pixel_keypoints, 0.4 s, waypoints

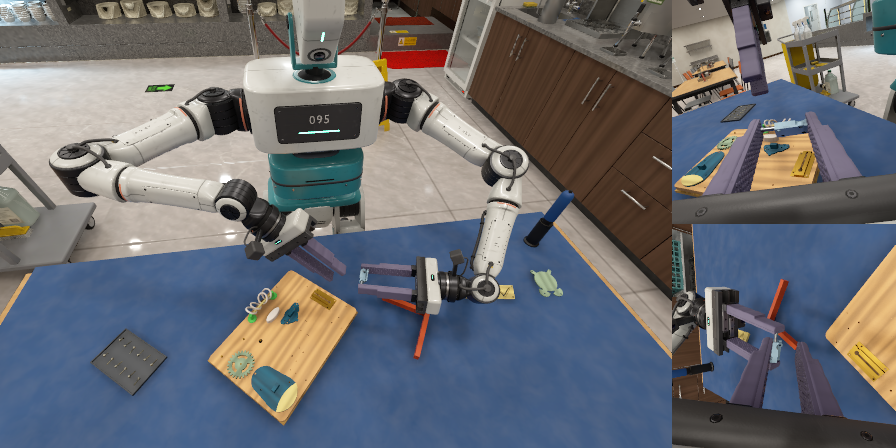R -4 105 665, 69 58 44, -71 42 56, 28. L 68 129 711, -98 -6 18, 17 -64 75, 52. Base. Camera 768, 2 -68 -73

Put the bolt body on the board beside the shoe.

R457525498 L566602480516573451513608463
